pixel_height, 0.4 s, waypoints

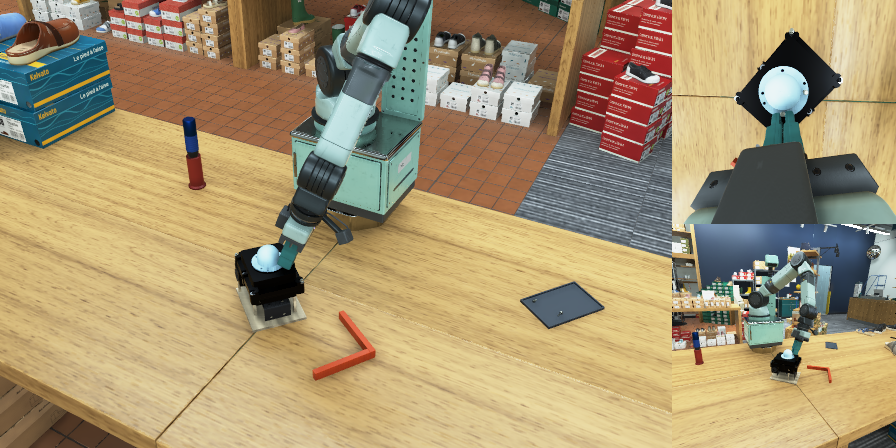R -101 835 1087, -33 94 10, 29 0 96, 6. Camera 973, 0 57 82, 100 0 0

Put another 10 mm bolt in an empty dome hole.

R286260136500500500494
